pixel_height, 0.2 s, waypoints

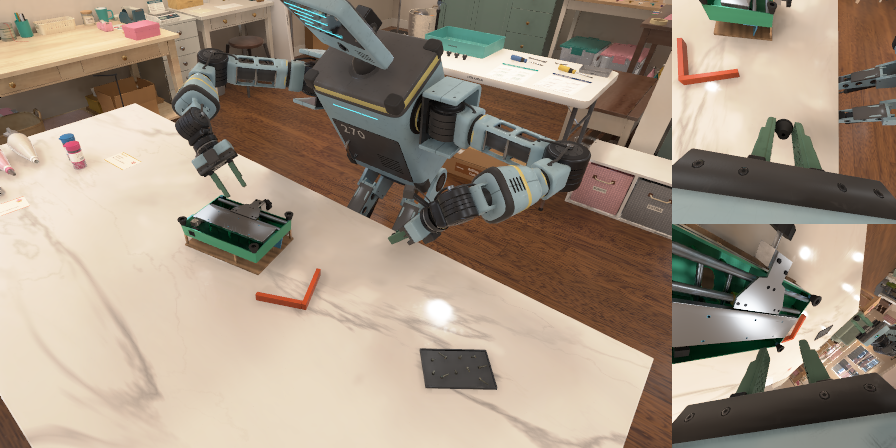R -275 658 1029, 55 67 -50, 84 -44 32, 42. L 158 694 868, -50 74 44, 66 0 75, 24. Base. Camera 827, 0 60 80, 100 -1 0

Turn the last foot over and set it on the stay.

R252180180505523449500 L360216153519499523476 B500500500
